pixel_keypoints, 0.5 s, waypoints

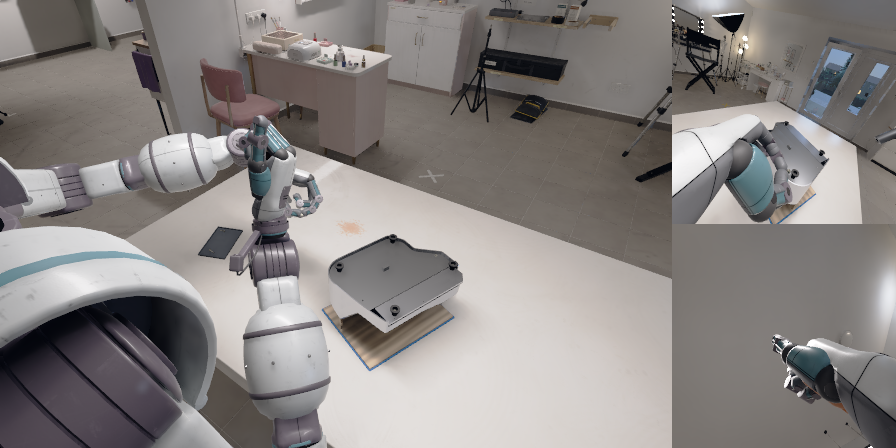R -170 -165 648, -63 -78 -3, 75 -59 -31, 0, tips 84 117 98, 32 54 89, 7 55 86. L -82 -16 985, 21 96 -20, -97 18 -16, 0, tips 24 -49 133, 28 -64 135, 9 -54 85. Base. Camera 884, -1 -78 -63

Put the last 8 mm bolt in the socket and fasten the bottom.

R462456673410410668415397672t498501500i500500495m500502495 L458422500t500497499i500501499m500500500 B500500500
